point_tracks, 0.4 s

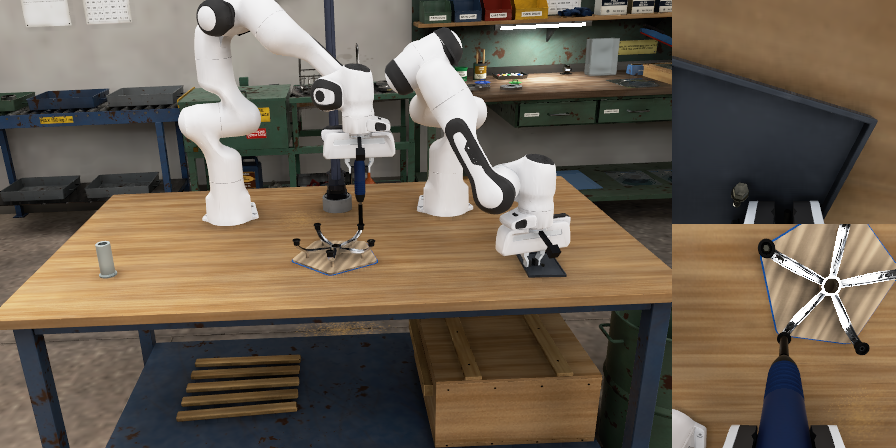R 66 -157 1809, 4 93 36, -100 4 1, 31. L 521 99 1700, 4 94 35, -97 12 -22, 11. Camera 1493, -4 -93 -36
0: (357.4, 125.5, 1.766)
1: (367.5, 167.0, 1.809)
2: (349.4, 167.7, 1.809)
10: (534.0, 218.0, 1.658)
11: (525.7, 261.1, 1.697)
12: (536.0, 259.6, 1.704)

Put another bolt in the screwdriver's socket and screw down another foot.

0: (357.2, 127.0, 1.768)
1: (361.8, 168.6, 1.811)
2: (354.7, 168.9, 1.812)
10: (534.0, 218.0, 1.658)
11: (527.5, 260.9, 1.698)
12: (534.2, 259.8, 1.703)
